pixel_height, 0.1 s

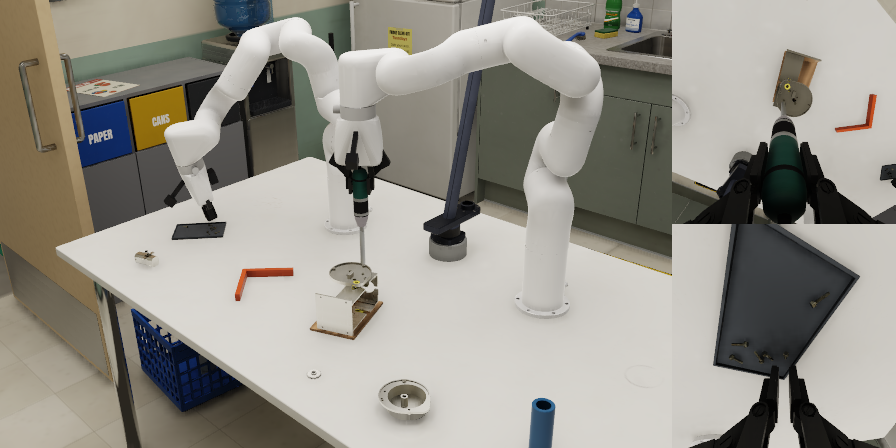R -413 900 2064, 19 97 16, -43 -6 90, 10. L 24 629 1568, -1 100 0, -98 -1 18, 33. Camera 953, -2 42 91, 100 5 0

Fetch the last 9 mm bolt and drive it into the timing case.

R207210054502500499500 L359180326500500500467
